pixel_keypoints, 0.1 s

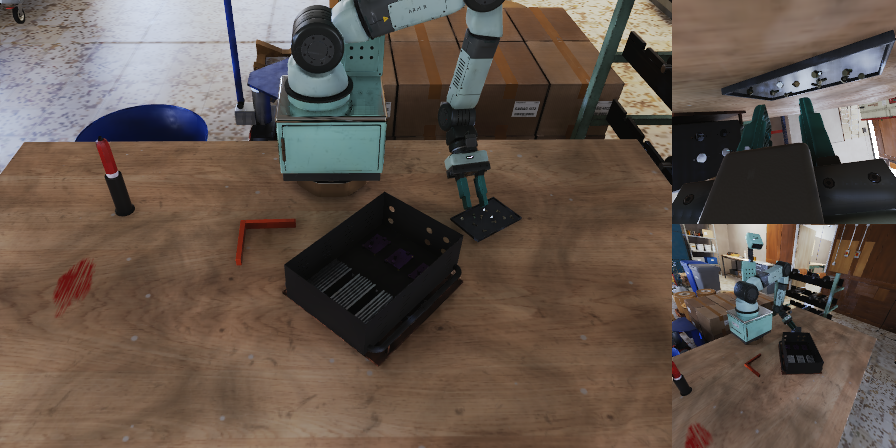R 338 -52 1324, 16 97 -17, 98 -14 15, 31. Camera 897, 0 -74 -67

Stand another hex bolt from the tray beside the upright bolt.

R625399502628470499645466499
